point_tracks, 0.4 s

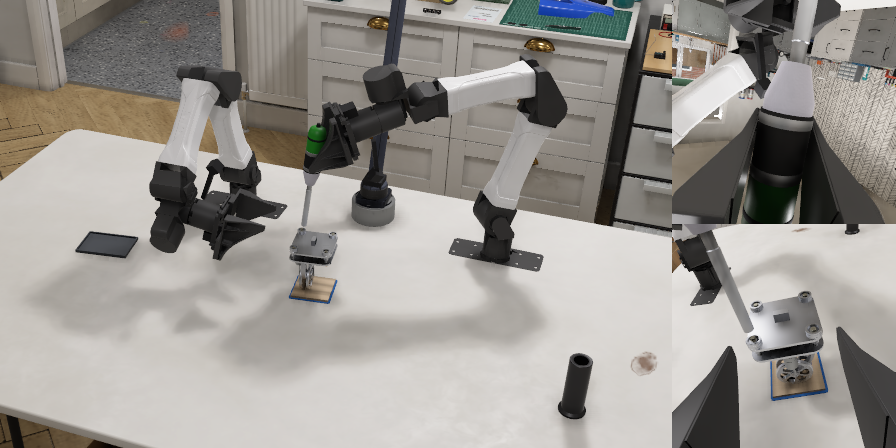R -140 -14 1881, 95 32 -6, -22 51 -83, 75. L -45 -116 1849, -94 35 -3, 22 53 -82, 35. Camera 1150, 2 -85 -53
0: (207.0, 196.7, 1.888)
1: (270.7, 204.0, 1.920)
2: (257.1, 228.0, 1.842)
10: (369.5, 141.9, 1.853)
11: (314.8, 170.3, 1.827)
12: (308.9, 156.7, 1.872)

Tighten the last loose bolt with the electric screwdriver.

0: (207.0, 196.6, 1.888)
1: (270.7, 204.0, 1.920)
2: (257.0, 227.9, 1.841)
10: (369.1, 145.1, 1.859)
11: (313.9, 172.1, 1.836)
12: (309.1, 161.1, 1.873)
